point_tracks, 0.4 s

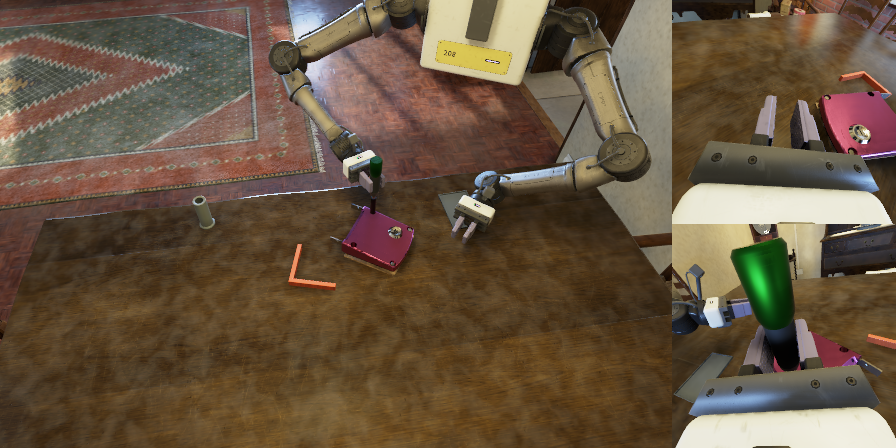R 110 -116 1269, 48 67 -56, -88 38 -30, 29. L 337 28 1223, -58 75 -33, -81 -45 38, 22. Base. Camera 1095, -1 -63 -77
0: (352.6, 156.5, 1.336)
1: (381.6, 178.7, 1.276)
2: (366.7, 184.9, 1.262)
10: (480.5, 200.8, 1.263)
11: (452.6, 229.7, 1.231)
12: (466.7, 236.8, 1.215)
base: (0.000, 0.000, 0.000)

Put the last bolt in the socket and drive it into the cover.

0: (352.6, 157.2, 1.337)
1: (379.8, 180.3, 1.276)
2: (368.4, 185.0, 1.265)
10: (480.4, 200.8, 1.263)
11: (452.6, 229.7, 1.231)
12: (466.6, 236.8, 1.215)
